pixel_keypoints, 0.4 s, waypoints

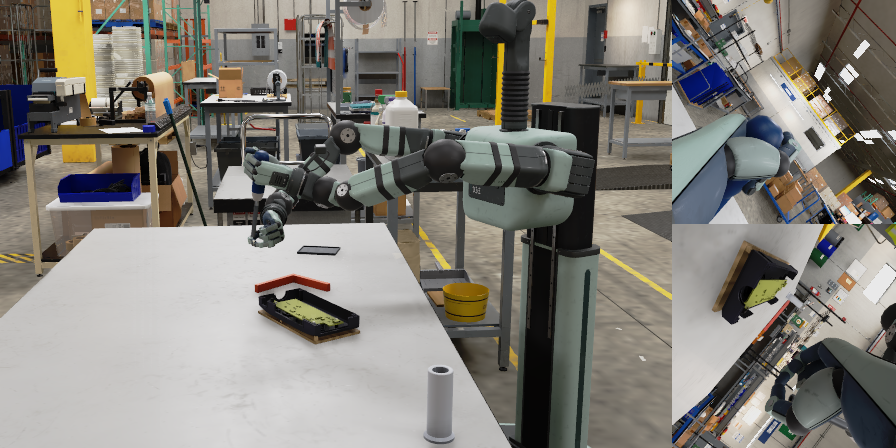R -192 48 1865, -68 39 -63, 72 14 -68, 0, tips 15 32 90, 16 42 92, 5 38 53, -9 36 47. L -203 -157 1811, -72 -50 48, 61 -13 78, 0, tips 30 -55 85, 17 -29 64, 5 -27 62, -7 -24 58. Base. Camera 589, -1 -98 -22

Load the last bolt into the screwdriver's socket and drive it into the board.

R452494499t501510495i502490494m500500501r500500500 L446431500413394500407395500t498492494i501493478m500491483r498486486 B500500500
